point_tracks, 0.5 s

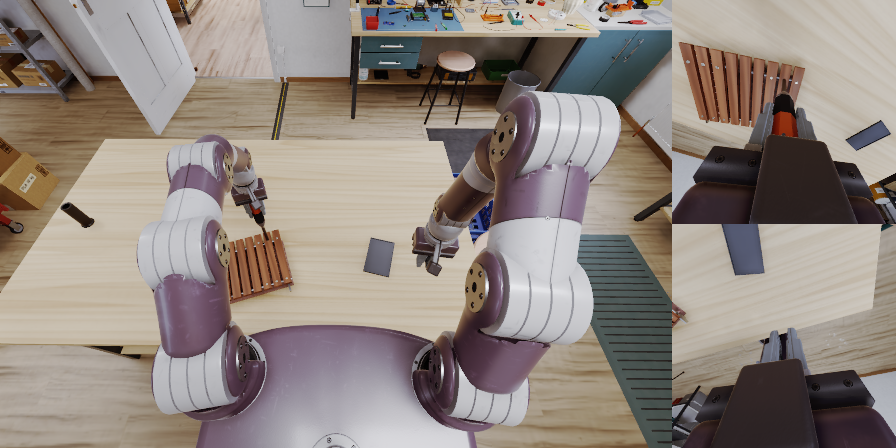R 231 98 747, -1 56 83, 99 12 -7, 12. L -258 -41 928, 0 56 83, 95 -26 17, 31. Base. Camera 1731, 0 -55 -83
0: (436.7, 236.5, 0.647)
1: (416.7, 259.4, 0.748)
2: (428.9, 261.0, 0.746)
10: (246.1, 185.7, 0.828)
11: (263.5, 208.5, 0.932)
12: (248.0, 212.4, 0.923)
base: (0.000, 0.000, 0.000)

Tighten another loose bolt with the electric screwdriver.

0: (436.6, 236.5, 0.648)
1: (416.6, 259.4, 0.748)
2: (428.9, 260.9, 0.746)
10: (246.3, 185.7, 0.830)
11: (258.9, 209.6, 0.931)
12: (252.7, 211.2, 0.928)
